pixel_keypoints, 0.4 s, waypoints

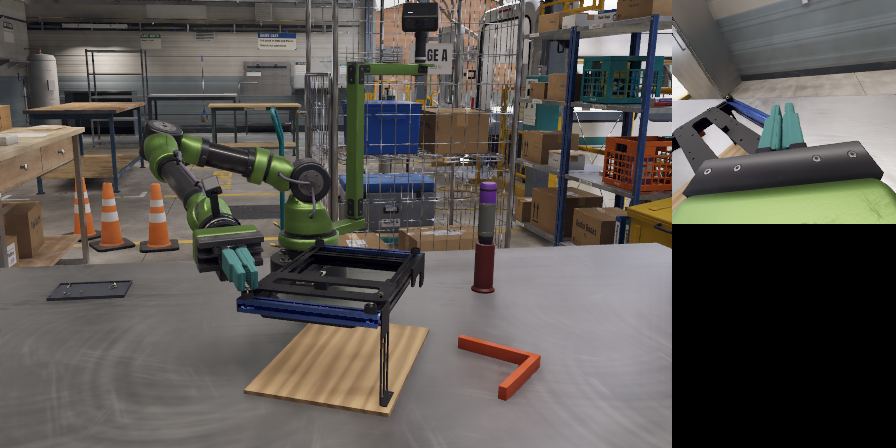R -121 72 864, 39 38 -84, -92 9 -38, 6. Camera 431, 0 -97 -22

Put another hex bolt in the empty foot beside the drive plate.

R387526502416578501401581504
